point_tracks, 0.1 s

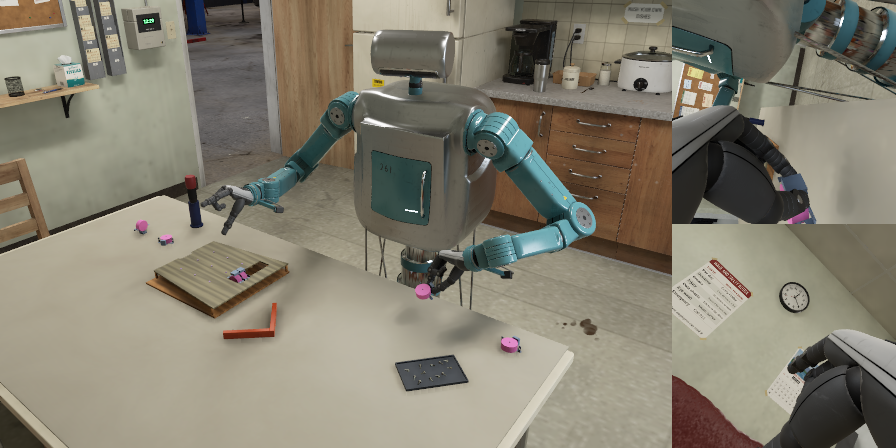R -329 -18 1560, -54 74 -41, -33 -63 -71, 72, tips 15 -12 123, 15 105 124, 6 44 74. L 252 159 1497, -54 78 33, 38 57 -72, 5, tips 16 -31 124, 17 -58 126, 6 -45 63. Base. Camera 899, -3 -90 -43
0: (240.4, 185.1, 1.609)
1: (221.7, 227.0, 1.593)
2: (205.6, 205.6, 1.528)
3: (0.015, -0.012, 0.123)
4: (0.015, 0.105, 0.124)
5: (0.006, 0.044, 0.074)
10: (459.5, 249.2, 1.457)
11: (434.0, 287.3, 1.488)
12: (429.1, 281.0, 1.507)
13: (0.016, -0.031, 0.124)
14: (0.017, -0.058, 0.126)
15: (0.006, -0.045, 0.063)
base: (0.000, 0.000, 0.000)

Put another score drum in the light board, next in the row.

0: (240.4, 185.1, 1.609)
1: (221.6, 227.1, 1.593)
2: (205.6, 205.6, 1.528)
4: (0.016, 0.106, 0.124)
5: (0.007, 0.044, 0.074)
10: (451.5, 247.1, 1.438)
11: (428.3, 285.3, 1.481)
12: (424.0, 280.1, 1.494)
13: (0.017, -0.044, 0.120)
14: (0.018, -0.046, 0.121)
